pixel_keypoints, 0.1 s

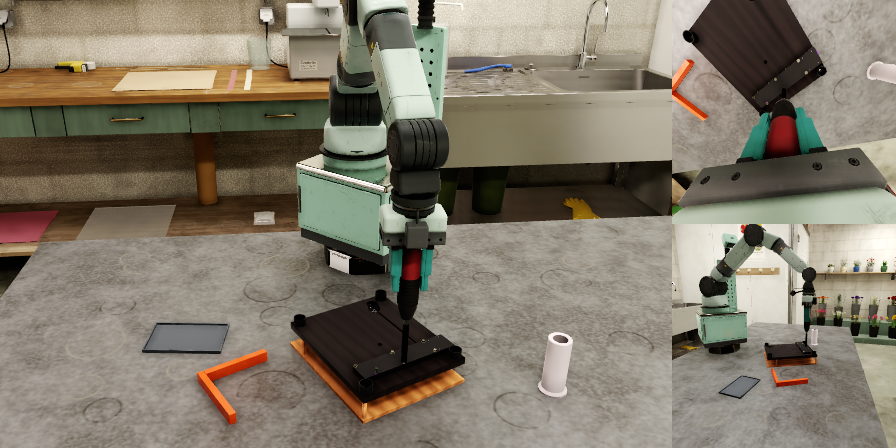R 115 90 1022, -1 91 41, 100 -2 6, 34. Camera 712, 0 -92 -40

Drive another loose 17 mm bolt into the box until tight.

R576481501565586502578585500
